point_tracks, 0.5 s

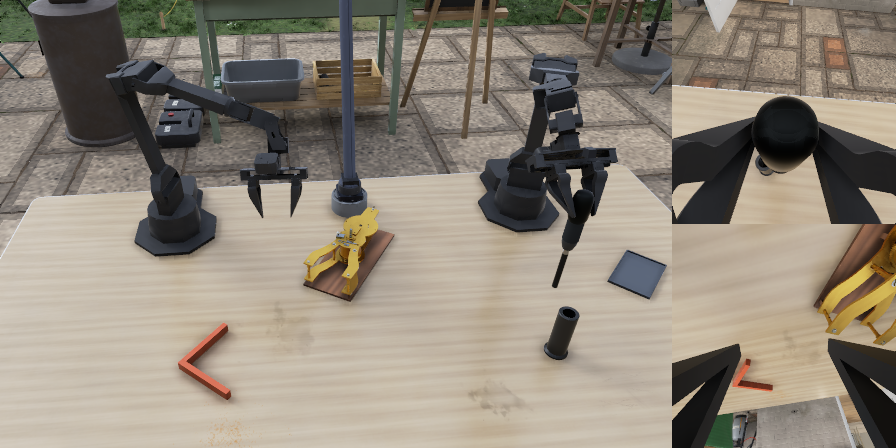R -137 -26 1295, 3 98 18, 100 -2 -7, 65. L 424 -24 970, 10 98 -19, -99 8 -11, 34. Camera 918, 0 -80 -60
0: (272.9, 159.3, 1.273)
1: (257.3, 212.0, 1.297)
2: (293.6, 211.3, 1.292)
10: (568.0, 143.1, 0.992)
11: (565.6, 210.4, 0.967)
12: (595.0, 208.0, 0.973)

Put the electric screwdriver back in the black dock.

0: (269.0, 156.9, 1.238)
1: (258.3, 205.1, 1.304)
2: (288.0, 210.9, 1.262)
10: (579.7, 171.2, 1.010)
11: (586.2, 238.0, 0.984)
12: (608.3, 234.2, 0.992)
